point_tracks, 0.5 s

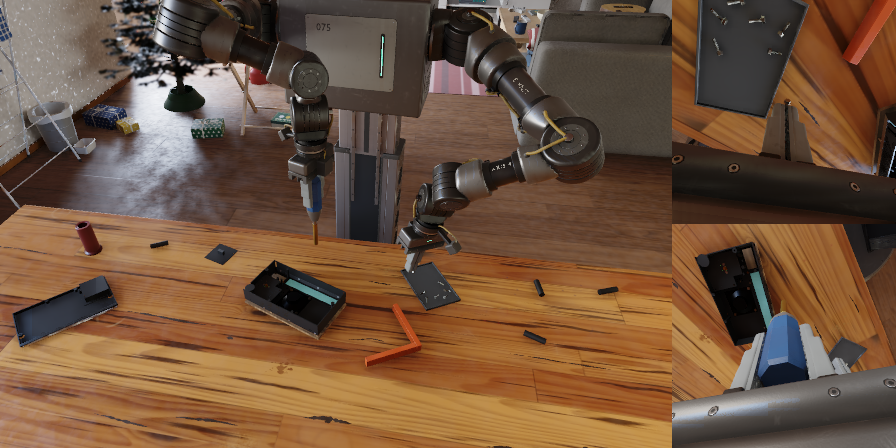R -52 -61 1091, 1 78 62, 52 -53 66, 34. L 189 105 1191, -18 76 63, -88 16 -44, 2. Base. Camera 892, -2 -78 -62
0: (310.2, 150.4, 1.016)
1: (305.9, 202.3, 1.073)
2: (319.0, 190.6, 1.109)
10: (424.4, 228.9, 1.115)
11: (406.7, 265.7, 1.186)
12: (413.8, 263.9, 1.196)
base: (0.000, 0.000, 0.000)

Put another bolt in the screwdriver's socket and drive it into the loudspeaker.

0: (310.8, 149.9, 1.016)
1: (310.5, 198.0, 1.084)
2: (315.4, 193.7, 1.097)
10: (421.6, 233.9, 1.125)
11: (387.7, 260.9, 1.191)
12: (394.1, 265.2, 1.194)
